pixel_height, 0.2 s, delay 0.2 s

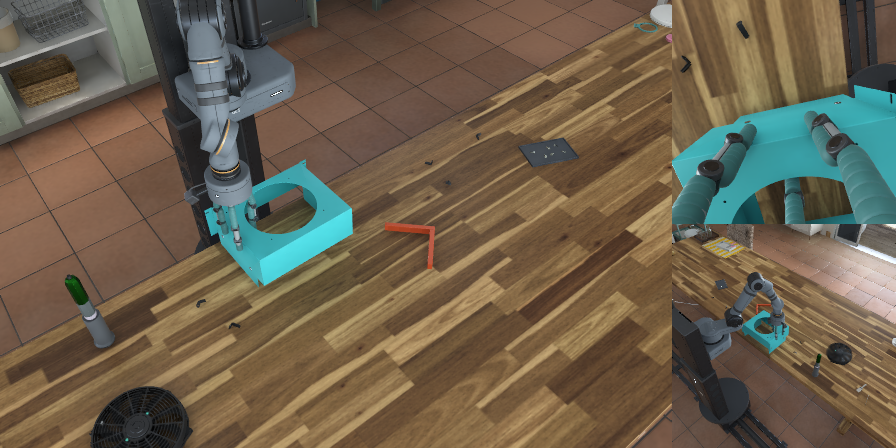R -279 1082 1009, -1 100 -2, -92 -1 39, 63. Base. Camera 1205, -3 72 69, 100 4 0

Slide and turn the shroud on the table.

R239233122501500498532
